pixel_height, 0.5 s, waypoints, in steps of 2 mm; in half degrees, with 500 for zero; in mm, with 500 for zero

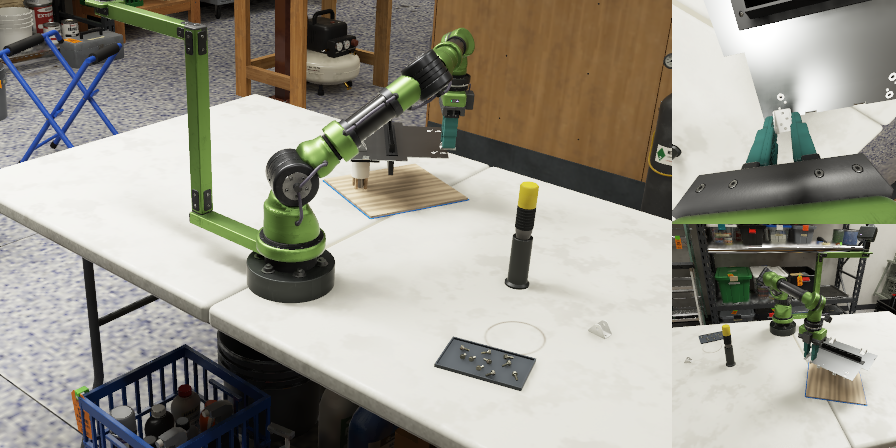R 273 700 1930, -1 100 0, 2 0 100, 22. Camera 1618, 1 43 90, 100 -3 0

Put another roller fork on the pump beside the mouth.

R438144453500500498478
